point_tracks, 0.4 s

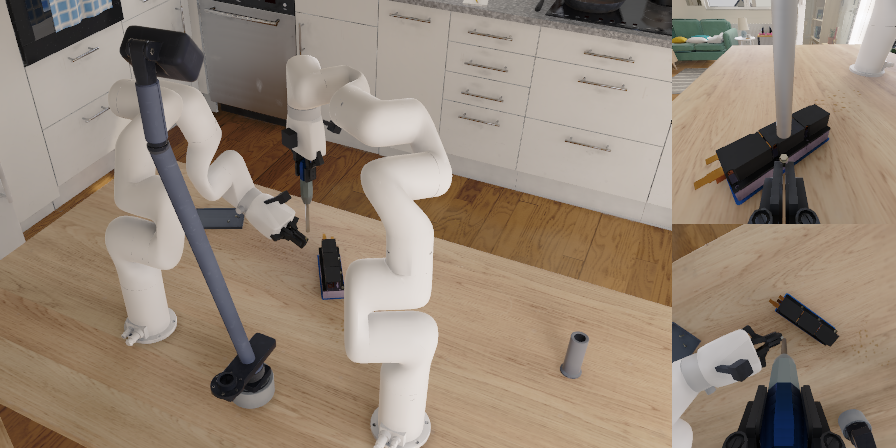R -74 -134 1732, 0 80 60, 64 46 -62, 29. L -99 38 1881, 79 60 -17, -53 50 -68, 2. Camera 1240, 0 -80 -60
0: (303.5, 123.9, 1.660)
1: (298.6, 163.6, 1.747)
2: (310.8, 171.9, 1.717)
10: (262.2, 210.4, 1.900)
11: (294.9, 239.6, 1.873)
12: (299.6, 235.3, 1.888)

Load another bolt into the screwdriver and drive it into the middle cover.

0: (296.5, 123.6, 1.659)
1: (295.7, 165.7, 1.737)
2: (300.5, 169.2, 1.724)
10: (257.6, 211.2, 1.898)
11: (290.3, 240.3, 1.870)
12: (294.7, 236.4, 1.884)
